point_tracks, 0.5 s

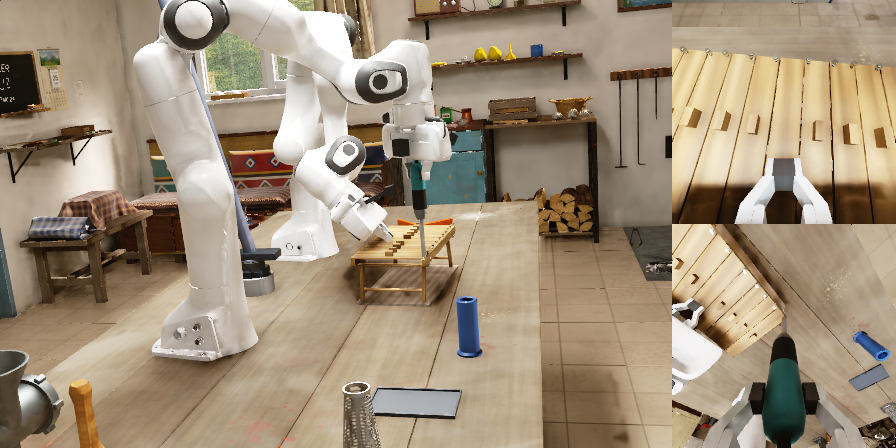R 180 -110 1686, 9 97 21, 51 13 -85, 31. L 127 30 1889, 76 64 -5, -25 23 -94, 0. Camera 579, -9 -97 -22
0: (413.2, 117.8, 1.660)
1: (410.0, 171.8, 1.707)
2: (424.2, 173.6, 1.664)
10: (349.3, 203.6, 1.895)
11: (385.9, 236.1, 1.879)
12: (387.4, 234.1, 1.898)

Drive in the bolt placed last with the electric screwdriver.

0: (413.3, 120.1, 1.661)
1: (414.4, 174.6, 1.695)
2: (419.9, 175.3, 1.678)
10: (349.6, 205.3, 1.896)
11: (385.9, 237.9, 1.881)
12: (387.5, 235.9, 1.900)
